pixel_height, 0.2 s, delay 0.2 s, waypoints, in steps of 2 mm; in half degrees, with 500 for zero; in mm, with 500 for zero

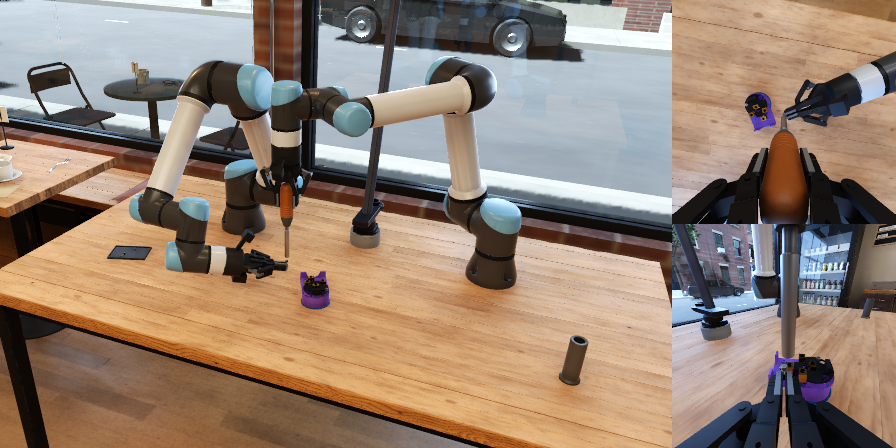R -126 809 1416, 94 20 26, 27 0 -96, 3. L -104 608 1417, 1 100 1, -98 1 18, 35. Camera 1664, 2 43 90, 100 -4 0

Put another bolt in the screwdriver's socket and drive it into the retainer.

R277265427500500501497 L286200523500500502490
